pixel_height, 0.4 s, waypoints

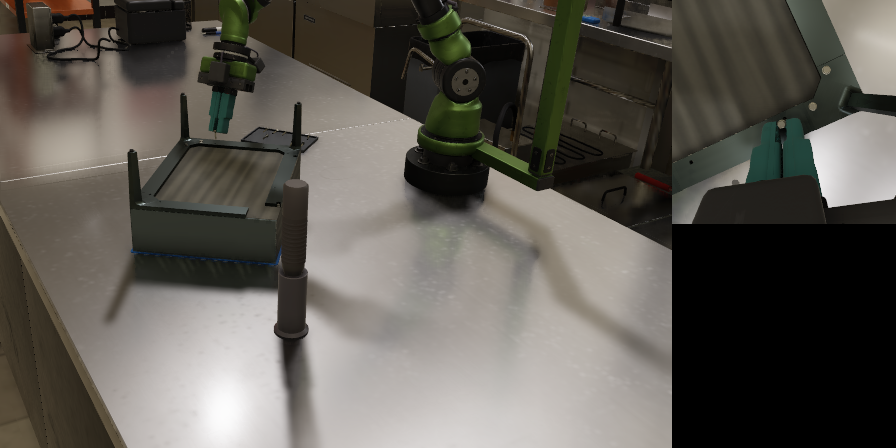R -194 491 1378, -13 93 -35, -94 0 34, 6. Camera 604, 2 44 90, 100 -5 0

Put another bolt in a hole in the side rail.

R218126111500500500494
